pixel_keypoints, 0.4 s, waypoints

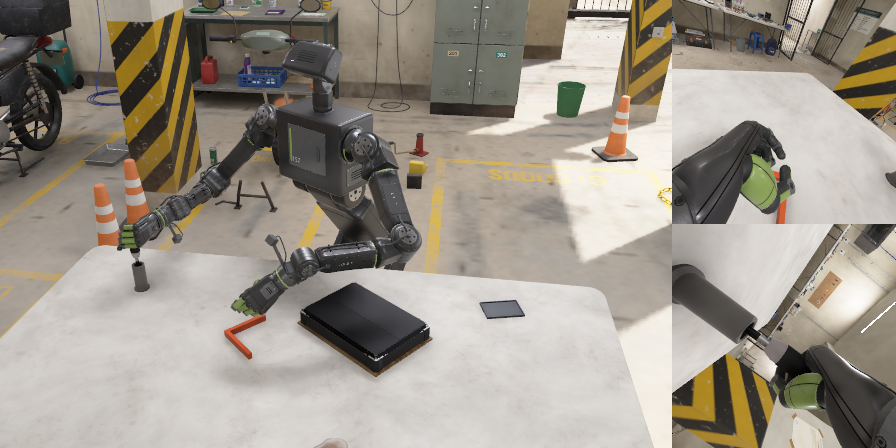R -675 51 1980, -98 16 -7, 15 54 -83, 0, tips 35 63 103, 20 37 69, 6 35 69, -9 32 63, -22 32 59. L -267 210 1773, -65 33 69, 47 -53 70, 2, tips 18 -35 106, 18 -60 108, 6 -43 74, -10 -40 66, -21 -39 59. Base. Camera 1147, -1 -88 -47

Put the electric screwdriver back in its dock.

R319524505280531505279536505t500502499i500508490m499512490r500510485l501509493 L427596500405609502398618498t500501500i500500500m500500500r500500500l500500500 B500500500
